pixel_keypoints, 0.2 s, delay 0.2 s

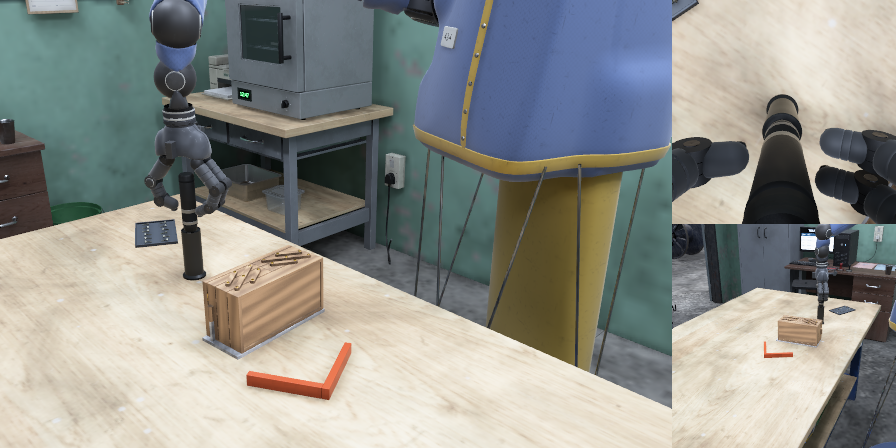R -294 -27 1290, 1 92 39, 95 11 -28, 48, tips 0 -36 159, 15 34 160, -15 34 160. Base. Camera 593, 0 -93 -37

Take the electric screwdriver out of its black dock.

R348409507341492506369497507t500500500i500499500m500500500
